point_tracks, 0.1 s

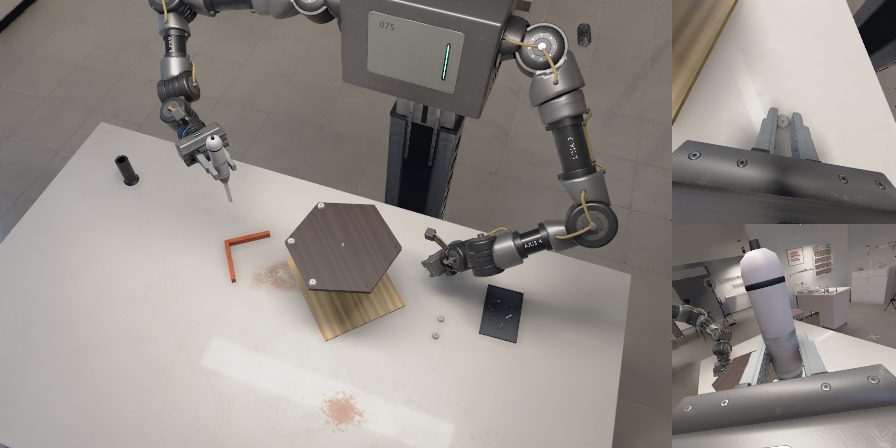R -254 -123 1298, 60 66 -46, -80 51 -32, 34. L 258 103 1591, -29 13 95, 80 -51 31, 17. Base. Camera 1402, -3 -56 -83
0: (196.2, 137.1, 1.353)
1: (232.5, 162.6, 1.307)
2: (211.8, 174.0, 1.289)
10: (449.1, 256.9, 1.477)
11: (433.6, 256.7, 1.597)
12: (423.4, 263.8, 1.585)
base: (0.000, 0.000, 0.000)

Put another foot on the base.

0: (196.1, 136.8, 1.353)
1: (226.0, 165.8, 1.301)
2: (218.4, 170.1, 1.294)
10: (450.5, 252.4, 1.461)
11: (434.2, 252.9, 1.580)
12: (424.8, 259.4, 1.570)
